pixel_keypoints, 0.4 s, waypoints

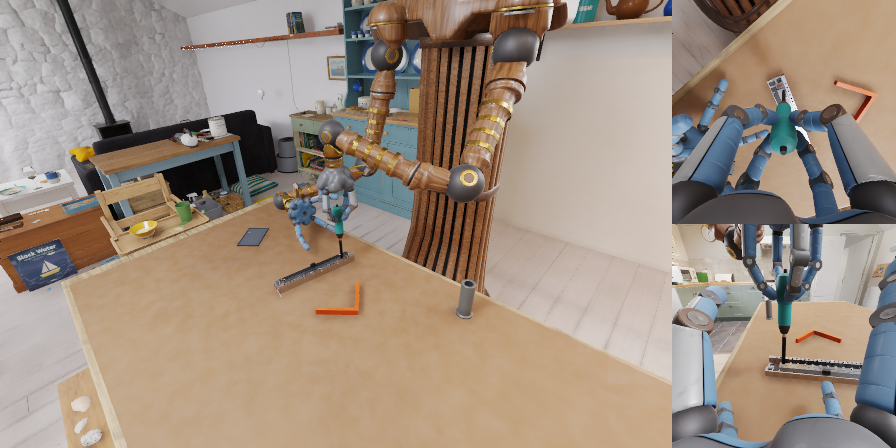R -59 -8 1257, 63 34 -70, -49 87 -3, 195, tips 0 -111 179, 146 0 157, 0 109 179, -146 0 157. L 8 -32 1140, 8 87 50, 82 23 -52, 29, tips 0 23 178, 24 0 177, -2 -26 177, -24 2 178. Base. Camera 737, -7 -87 -49

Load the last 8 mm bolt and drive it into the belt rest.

R463479502495461501468529509t500510500i500500500m500492500r501500500 L499435498505484501498482494t501470480i459499470m500540471r543501467
